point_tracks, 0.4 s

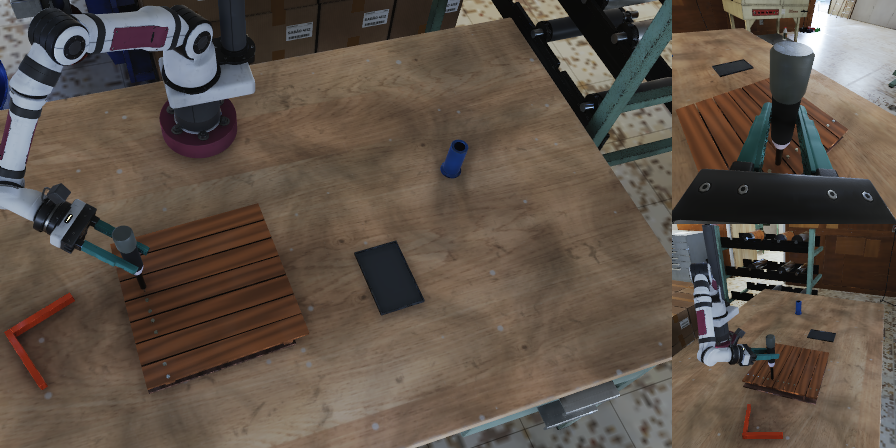R -348 60 1158, 86 48 17, -34 79 -51, 29. Camera 1210, 8 -52 -85
0: (71.3, 224.3, 1.138)
1: (142.1, 245.8, 1.171)
2: (128.1, 269.0, 1.145)

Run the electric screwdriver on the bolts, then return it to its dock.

0: (72.8, 225.4, 1.142)
1: (139.0, 254.1, 1.167)
2: (133.2, 263.5, 1.157)
